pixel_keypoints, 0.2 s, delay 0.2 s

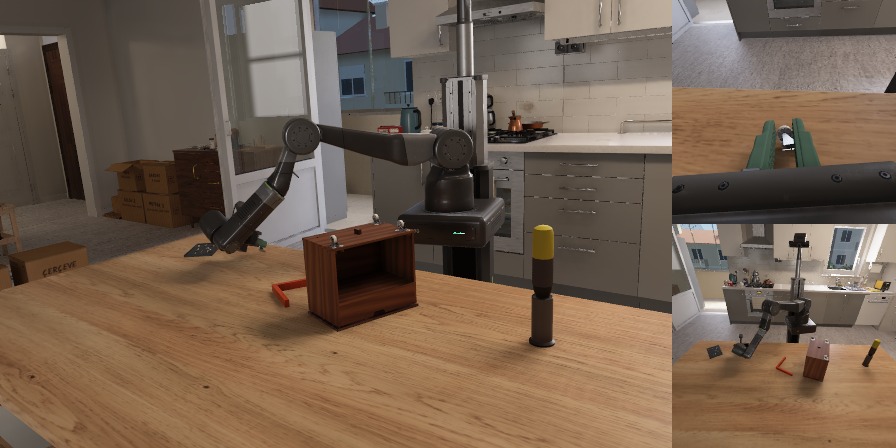R -246 63 1833, 47 25 85, 87 7 -50, 17. Base. Camera 503, -7 -97 -23

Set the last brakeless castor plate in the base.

R401518500420530499427530502
